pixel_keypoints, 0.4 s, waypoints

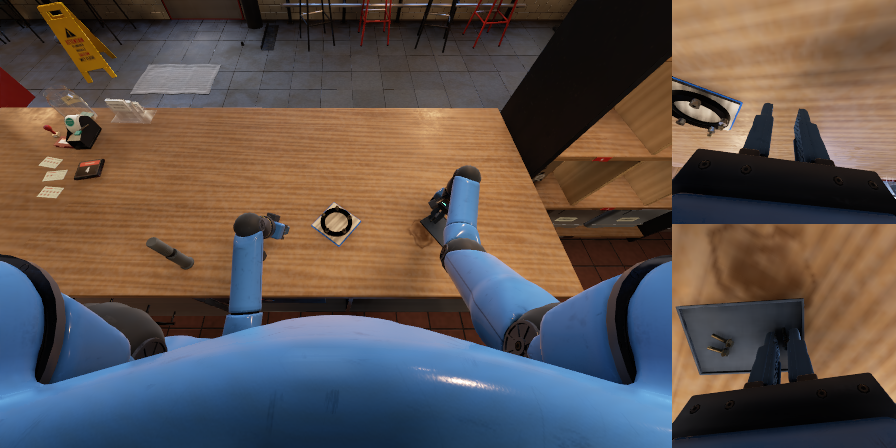R 385 -24 943, -11 54 83, -62 -69 37, 15. L -195 16 864, 16 4 99, -94 -30 16, 28. Base. Head 0 62. Camera 846, 0 -47 -88

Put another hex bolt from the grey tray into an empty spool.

R611461508 B500500500 E500500
